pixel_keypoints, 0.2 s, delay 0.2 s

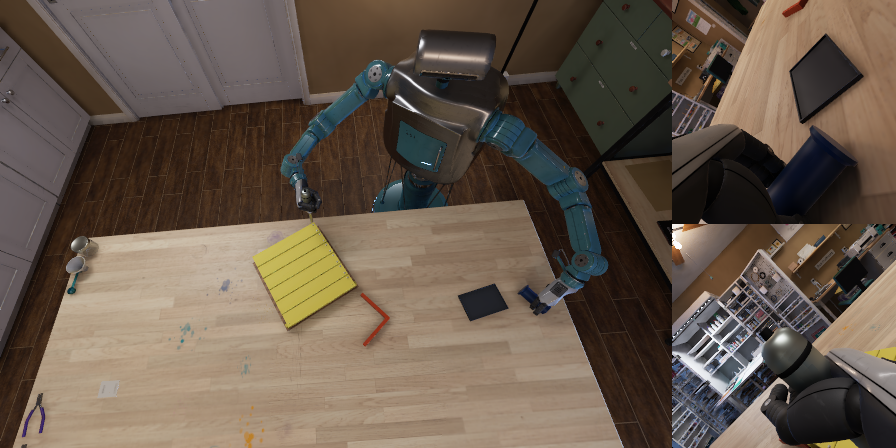R -40 -59 1065, 90 39 -20, -44 84 -33, 0, tips 35 64 102, 20 38 68, 5 37 67. L 714 282 1086, 14 58 80, 79 -55 26, 29, tips 16 -26 124, 21 -70 125, 4 -71 126. Base. Camera 1157, -6 -45 -89

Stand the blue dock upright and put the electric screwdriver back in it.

R457453500489469500486476500t500502499i502508490m499509489 L715587484706608477699617480t502472490i499520493m500511496
